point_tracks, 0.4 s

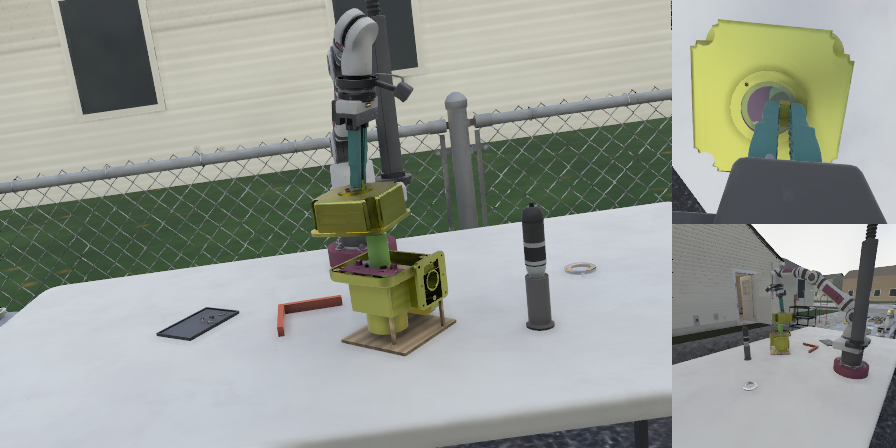R 38 -78 1216, 2 95 32, 48 -29 83, 8. Camera 1258, -14 -96 -23
0: (356.2, 107.7, 1.178)
1: (353.5, 179.6, 1.205)
2: (360.8, 175.8, 1.228)

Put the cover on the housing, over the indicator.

0: (375.6, 120.4, 1.183)
1: (371.0, 190.7, 1.216)
2: (378.1, 188.1, 1.230)
